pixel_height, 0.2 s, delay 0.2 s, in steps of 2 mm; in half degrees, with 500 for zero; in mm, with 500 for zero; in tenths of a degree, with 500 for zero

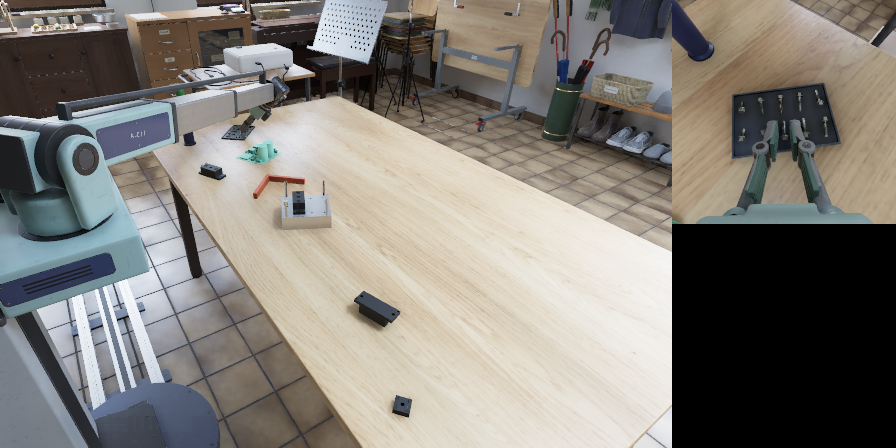R -372 639 1693, -66 73 16, 24 0 97, 15. Base. Camera 1428, 0 55 84, 100 -1 0

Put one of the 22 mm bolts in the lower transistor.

R244127392
